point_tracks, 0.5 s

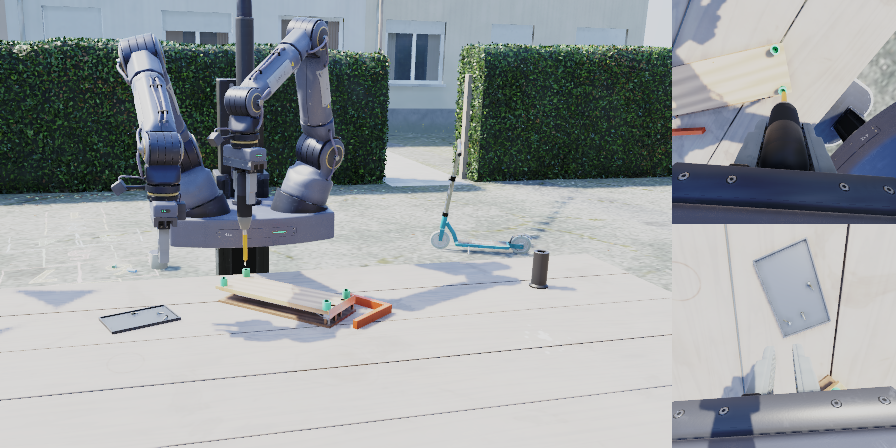R -362 66 1371, -5 97 22, -33 -22 92, 18. L -216 -63 1552, -2 97 23, -69 -18 70, 36. Base. Camera 538, 2 -97 -23
0: (162.0, 198.1, 1.345)
1: (163.3, 256.8, 1.354)
2: (161.7, 252.0, 1.389)
10: (243.5, 145.9, 1.524)
11: (237.2, 194.6, 1.572)
12: (251.1, 198.2, 1.532)
base: (0.000, 0.000, 0.000)

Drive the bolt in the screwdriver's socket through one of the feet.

0: (158.8, 241.1, 1.395)
1: (161.2, 297.2, 1.406)
2: (160.6, 291.3, 1.441)
10: (243.6, 145.6, 1.524)
11: (239.2, 194.8, 1.566)
12: (249.0, 197.4, 1.538)
